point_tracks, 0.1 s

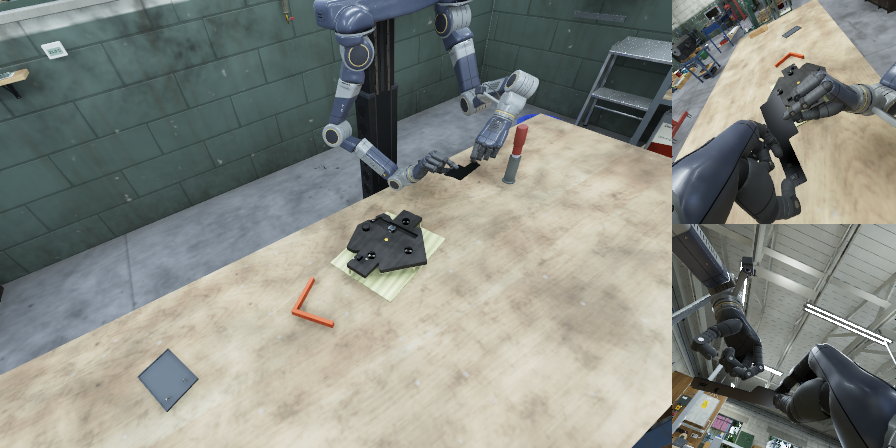R 380 -180 1040, 72 38 -57, -17 -71 -69, 0, tips 15 40 124, 17 51 125, 6 45 63, -10 43 56, -22 42 51. L 465 -217 1063, 1 63 78, 63 -61 48, 17, tips 17 -24 107, 17 -69 108, 6 -43 74, -10 -40 66, -21 -39 60. Base. Camera 829, -12 -72 -68
0: (420.4, 157.2, 1.109)
1: (452.8, 169.6, 1.047)
2: (453.2, 164.5, 1.034)
3: (0.015, 0.040, 0.124)
4: (0.017, 0.051, 0.125)
5: (0.006, 0.045, 0.063)
6: (-0.010, 0.043, 0.056)
7: (-0.022, 0.042, 0.051)
10: (489.1, 125.6, 0.969)
11: (478.5, 154.2, 1.072)
12: (473.7, 160.0, 1.054)
13: (0.017, -0.024, 0.107)
14: (0.017, -0.069, 0.108)
15: (0.006, -0.043, 0.074)
16: (-0.010, -0.040, 0.066)
17: (-0.021, -0.039, 0.060)
base: (0.000, 0.000, 0.000)

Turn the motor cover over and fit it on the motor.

3: (0.020, 0.054, 0.119)
4: (0.019, 0.038, 0.120)
6: (-0.010, 0.043, 0.055)
7: (-0.021, 0.041, 0.051)
10: (489.6, 123.9, 0.965)
11: (478.9, 152.8, 1.068)
12: (474.1, 158.5, 1.050)
17: (-0.020, -0.039, 0.059)
